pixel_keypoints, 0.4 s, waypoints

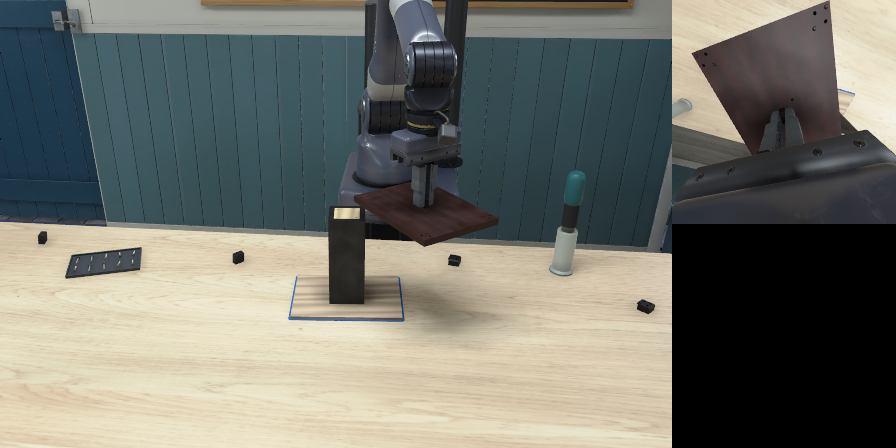R 148 -44 1057, 1 90 43, -86 23 -45, 7. Base. Camera 649, -1 -90 -43

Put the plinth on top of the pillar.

R553351522555449521549455519 B500500500
